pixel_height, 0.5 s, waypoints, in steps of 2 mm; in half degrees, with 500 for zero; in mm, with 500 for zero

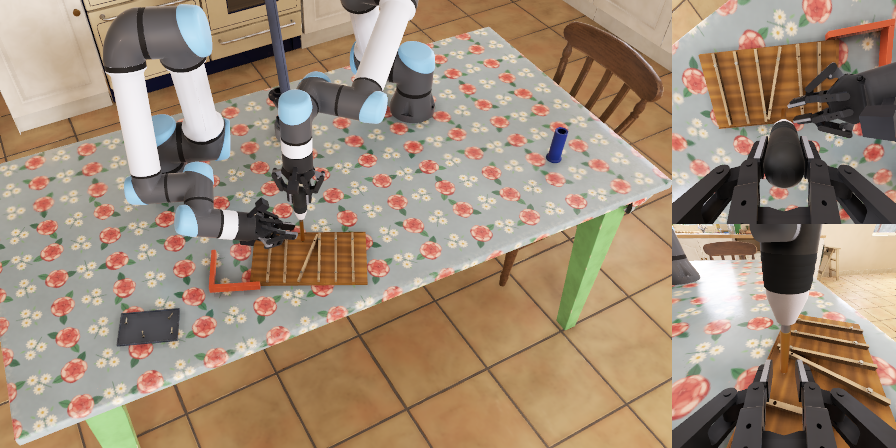R -150 1323 1204, 88 41 24, 26 -1 -97, 26. L -110 1199 1212, -1 100 -4, -100 -1 10, 35. Camera 2151, -1 73 68, 100 1 0

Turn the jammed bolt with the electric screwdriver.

R286230414 L297194476499526500490
